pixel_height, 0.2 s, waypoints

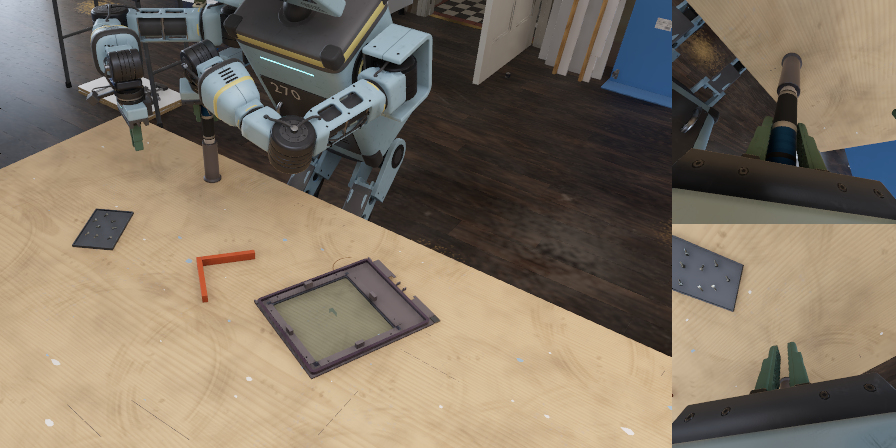R -464 856 1472, 0 100 0, -48 0 88, 12. L -297 804 1534, -6 91 42, -99 0 -15, 32. Base. Camera 989, 2 59 80, 100 -4 0

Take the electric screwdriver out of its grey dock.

R137143133499500500500 L206115185500500500468 B500500500
